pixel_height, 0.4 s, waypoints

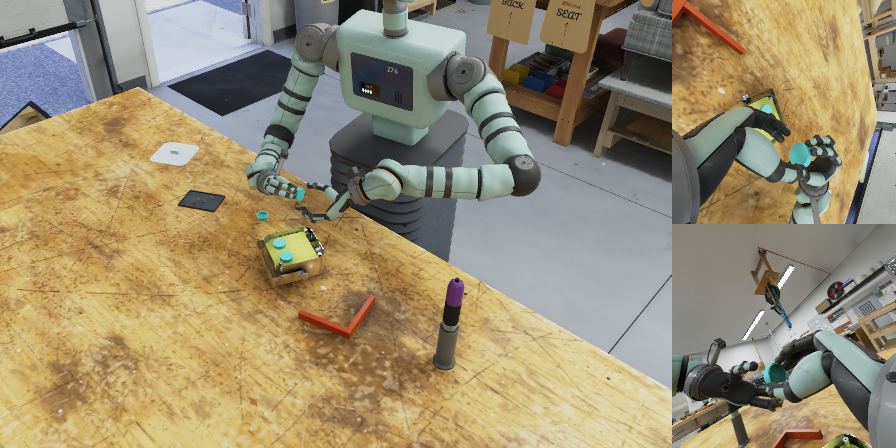R -95 819 1181, 83 0 -56, -48 -49 -72, 26, tips 12 20 105, 20 58 105, 6 59 105. L -67 821 1161, -85 1 53, 26 -87 43, 44, tips 13 -11 105, 20 -67 105, 6 -68 105. Base. Camera 1026, 0 61 79, 100 0 0

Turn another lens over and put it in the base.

R295192208500500500485t500511498i499496499m500494498 L301195206499499500501t500500500i500500500m500500500 B500500500
